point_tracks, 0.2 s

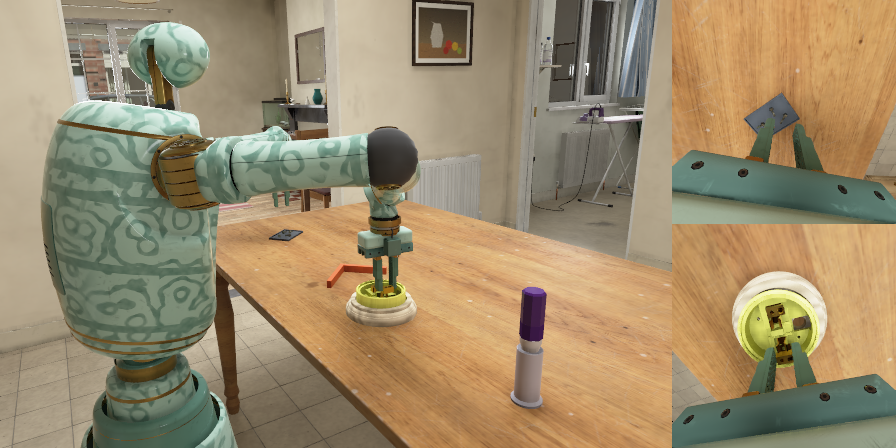R 110 131 1078, 4 97 26, 94 -13 33, 23. L -183 -72 1650, 4 97 26, -94 12 -32, 27. Base. Camera 486, -4 -96 -26
0: (383.9, 230.3, 1.047)
1: (376.0, 284.3, 1.071)
2: (393.5, 281.1, 1.085)
10: (278.1, 166.3, 1.619)
11: (273.8, 202.5, 1.642)
12: (287.3, 201.0, 1.657)
base: (0.000, 0.000, 0.000)

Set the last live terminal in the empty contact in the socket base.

0: (384.0, 235.4, 1.052)
1: (377.4, 288.9, 1.076)
2: (392.4, 286.0, 1.088)
10: (278.1, 166.3, 1.619)
11: (273.8, 202.5, 1.643)
12: (287.3, 201.0, 1.657)
